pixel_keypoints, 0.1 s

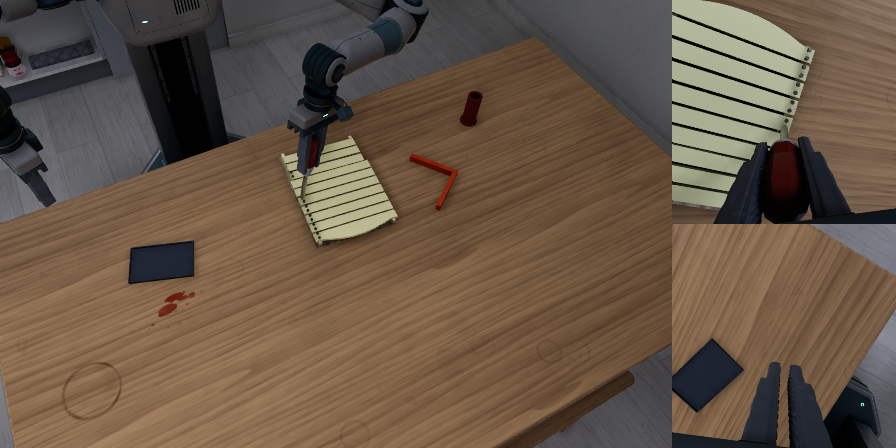R -596 -55 1137, -2 56 83, -74 -57 37, 10. L -64 -140 1298, -16 69 70, -65 46 -60, 32. Base. Camera 1133, 2 -57 -82

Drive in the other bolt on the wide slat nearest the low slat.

R184401500215465499206451501 L468353481464415498470408481 B500500500
